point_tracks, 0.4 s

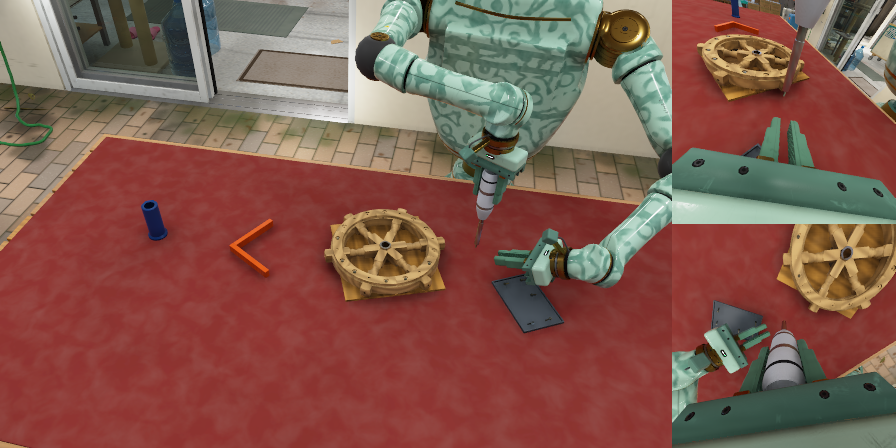R 320 -65 1187, 1 74 67, -73 -45 51, 37. L 377 77 1276, -73 -4 68, 58 -56 59, 12. Base. Camera 985, -1 -73 -68
0: (497.0, 144.7, 1.107)
1: (498.5, 197.9, 1.173)
2: (475.0, 186.5, 1.202)
10: (553.9, 261.4, 1.195)
11: (504.0, 252.6, 1.285)
12: (498.3, 261.1, 1.267)
base: (0.000, 0.000, 0.000)

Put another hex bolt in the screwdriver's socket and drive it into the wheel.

0: (459.8, 145.0, 1.117)
1: (461.4, 196.7, 1.186)
2: (442.8, 187.3, 1.210)
10: (562.6, 237.7, 1.165)
11: (520.5, 260.2, 1.258)
12: (520.5, 270.8, 1.236)
